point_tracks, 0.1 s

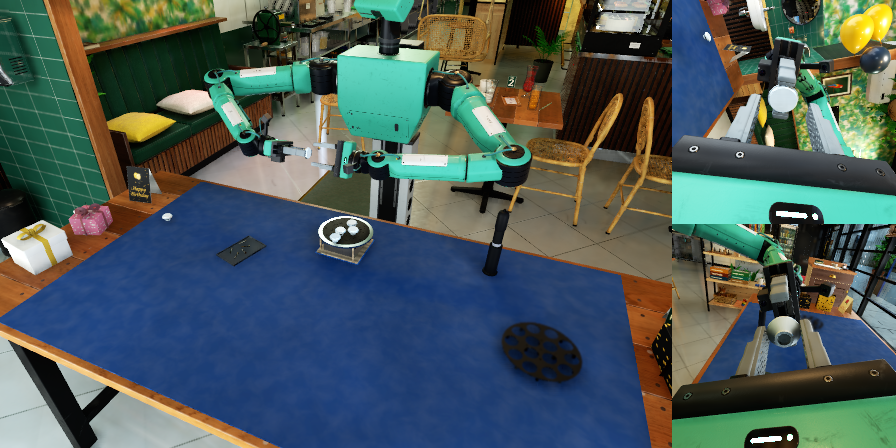R -99 -228 1380, 92 21 -33, -37 19 -91, 36. L -61 -220 1366, -92 -21 33, 13 -96 -25, 52. Base. Camera 915, 0 -84 -55
0: (271.4, 145.9, 1.420)
1: (307.8, 151.3, 1.405)
2: (300.2, 152.0, 1.355)
10: (351.1, 159.6, 1.326)
11: (317.1, 142.1, 1.357)
12: (314.4, 164.7, 1.375)
base: (0.000, 0.000, 0.000)

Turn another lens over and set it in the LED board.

0: (271.3, 145.9, 1.420)
1: (305.4, 151.5, 1.389)
2: (302.7, 151.8, 1.371)
10: (350.6, 159.4, 1.328)
11: (316.6, 141.9, 1.358)
12: (313.9, 164.5, 1.376)
